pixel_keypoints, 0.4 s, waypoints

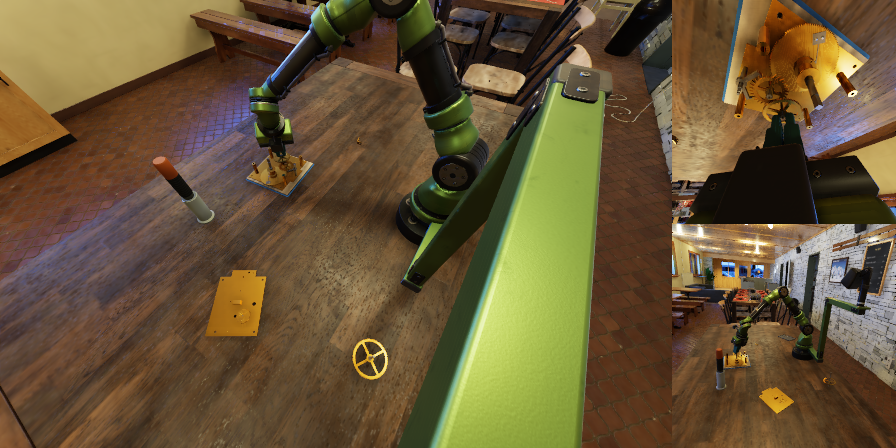R -176 -232 710, -8 18 98, -98 16 -11, 7. Camera 534, 0 -55 -83

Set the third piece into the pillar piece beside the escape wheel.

R437358506447391504442392505
